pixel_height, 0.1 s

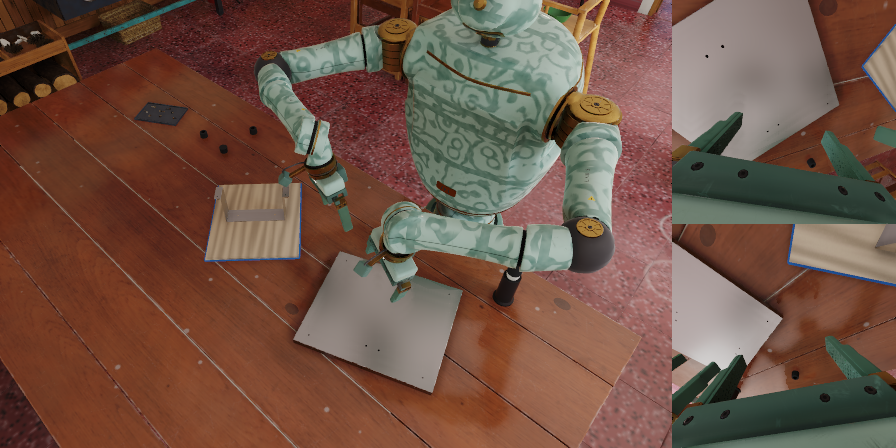R -5 837 797, 24 97 -10, -41 19 89, 110. L 95 856 634, -12 96 24, -40 -27 88, 110. Base. Camera 972, -1 74 67, 100 1 0

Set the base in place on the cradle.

R352224122506527506500 L377291114490536501500
